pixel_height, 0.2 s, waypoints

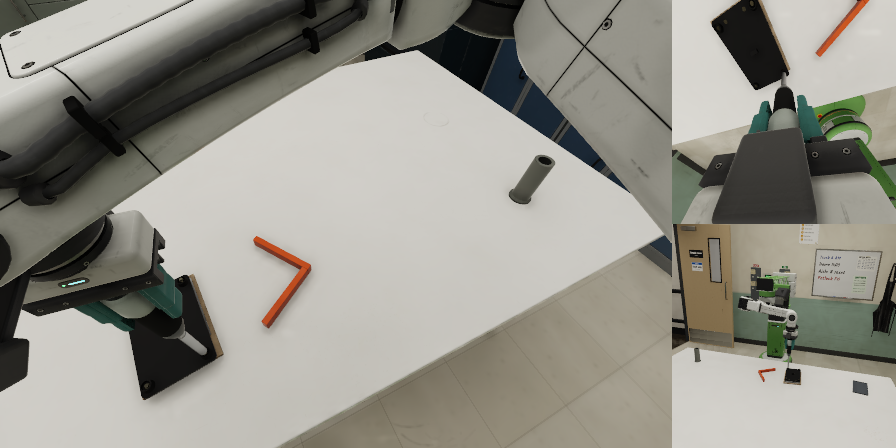R -199 305 125, 0 100 1, 95 0 30, 37. Base. Head -25 52. Camera 506, 0 79 62, 100 0 0

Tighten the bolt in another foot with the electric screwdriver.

R149307199500500500463 B500500500 E500500
